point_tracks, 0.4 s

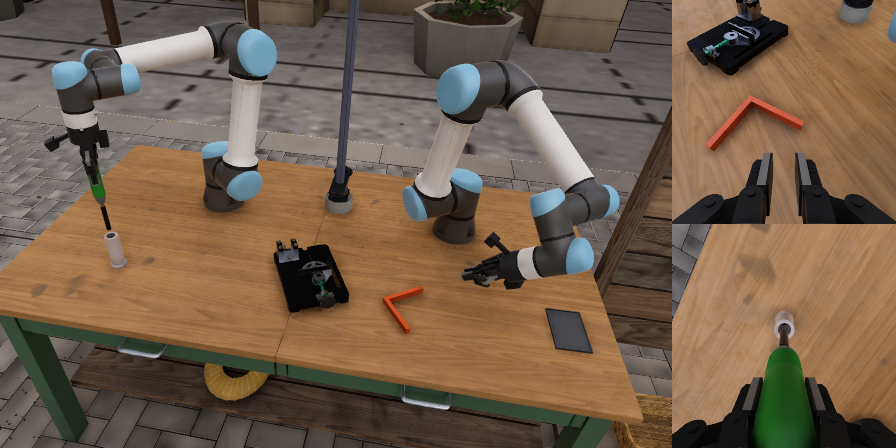R -660 -138 1362, -7 81 58, -34 -57 75, 32. L 357 129 1305, -66 21 72, 58 -47 67, 17. Camera 1048, 3 -80 -60
0: (83.4, 132.5, 1.292)
1: (93.2, 177.5, 1.342)
2: (93.6, 168.0, 1.382)
10: (513.1, 265.4, 1.218)
11: (474.0, 268.6, 1.318)
12: (468.3, 276.1, 1.293)

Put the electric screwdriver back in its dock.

0: (88.0, 148.1, 1.320)
1: (97.5, 190.7, 1.374)
2: (97.8, 182.7, 1.406)
10: (513.1, 265.5, 1.218)
11: (474.0, 268.6, 1.318)
12: (468.3, 276.1, 1.293)
